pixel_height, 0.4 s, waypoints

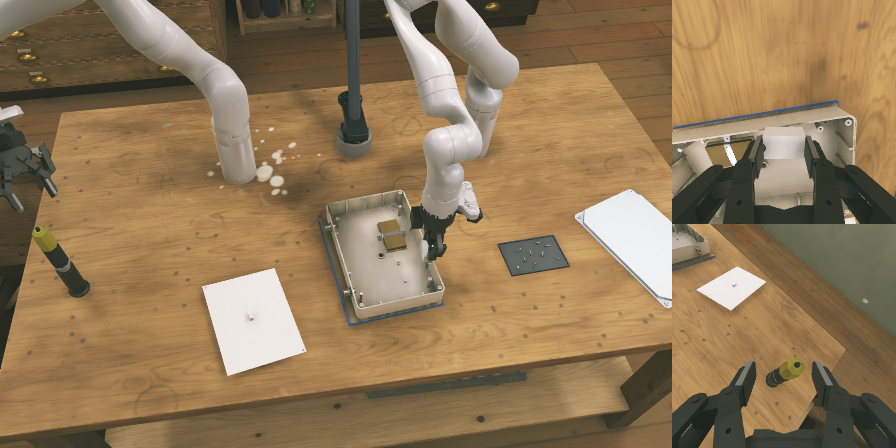R -609 846 731, 46 67 -58, -59 -25 -77, 62. L 211 1022 736, 0 100 0, 7 0 -100, 44. Camera 1131, 0 79 61, 100 0 0

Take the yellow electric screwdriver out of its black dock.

R034215209506520475500 L405255082500482501490
